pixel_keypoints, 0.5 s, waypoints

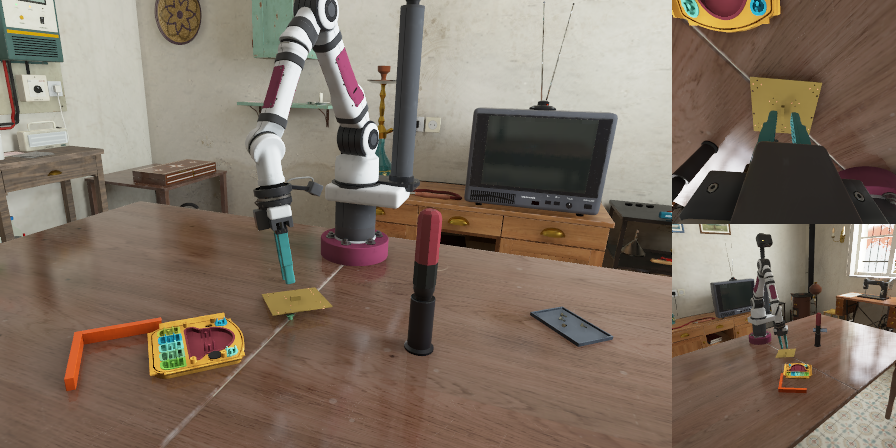R -92 97 858, 14 97 22, -31 -17 94, 20. Camera 416, 2 -95 -30

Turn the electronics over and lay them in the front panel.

R447512509460607509455597509
